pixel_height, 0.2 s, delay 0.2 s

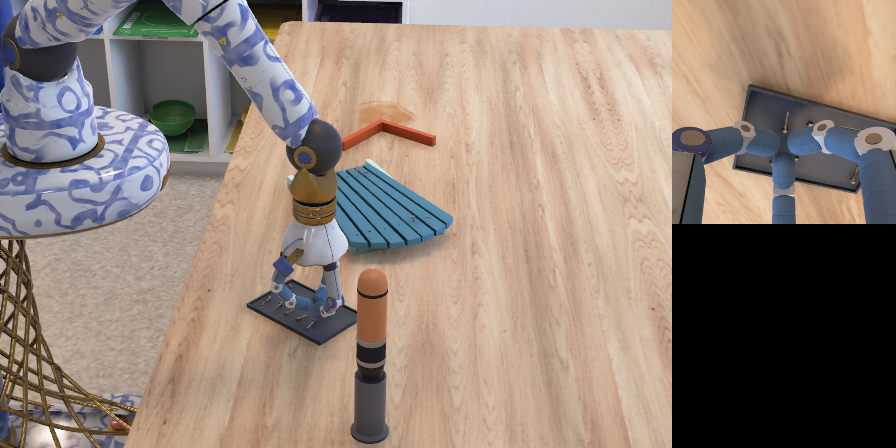R -31 873 1339, -1 100 0, -55 0 83, 9, tips 0 -12 132, 11 6 133, -11 6 132. Base. Camera 903, 0 48 88, 100 0 0

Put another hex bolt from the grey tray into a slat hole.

R313321006500499506499t500500500i500500500m500500500 B500500500
